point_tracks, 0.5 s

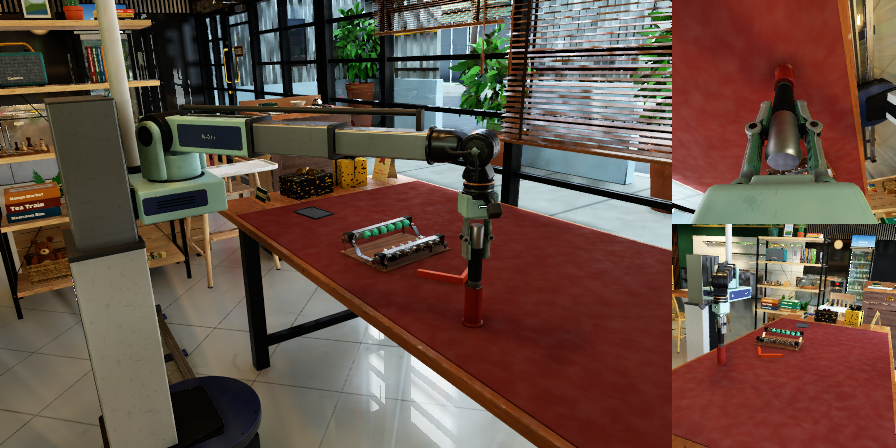R 307 60 1118, 4 95 31, -99 8 -11, 29. Base. Camera 593, -4 -95 -31
0: (477.1, 197.4, 1.081)
1: (485.6, 249.3, 1.120)
2: (463.9, 251.2, 1.115)
base: (0.000, 0.000, 0.000)

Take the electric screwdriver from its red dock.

0: (478.7, 156.7, 1.056)
1: (480.9, 211.7, 1.094)
2: (471.7, 212.5, 1.092)
